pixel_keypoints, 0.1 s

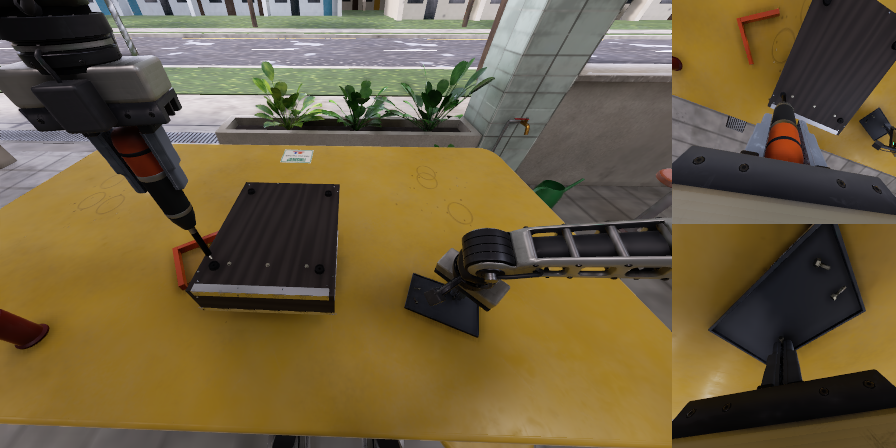R 274 154 501, 24 53 81, -63 -55 55, 2. L -221 -56 280, 0 70 71, 99 -12 11, 34. Base. Head 0 45. Camera 481, 0 -71 -71

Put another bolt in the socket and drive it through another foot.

R634574505623605508617599500 L245260500342430498305435502 B500500500 E501500
